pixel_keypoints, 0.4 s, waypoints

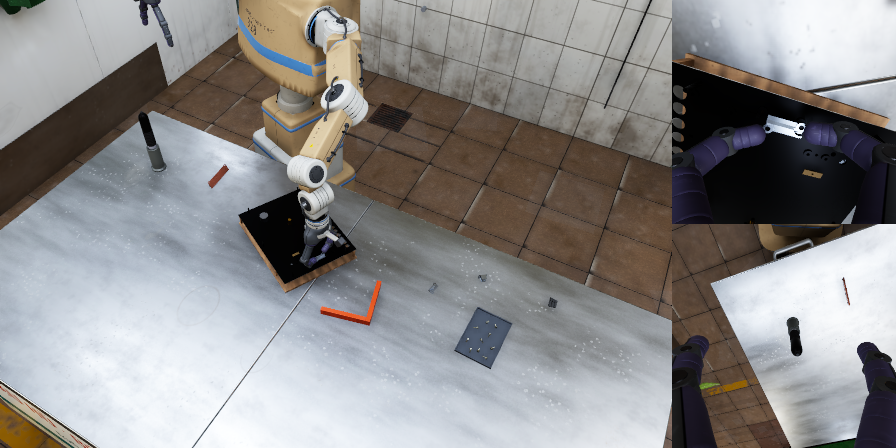R -508 -548 1612, 0 66 75, 64 58 -51, 126, tips 0 -74 146, 0 74 147. L -46 90 1545, 1 66 75, -62 60 -51, 29, tips 0 24 130, 0 -22 130. Base. Camera 1270, 0 -66 -75

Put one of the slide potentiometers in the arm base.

R311152500i500500500 L481505504478554505486544501t500495498i500508496
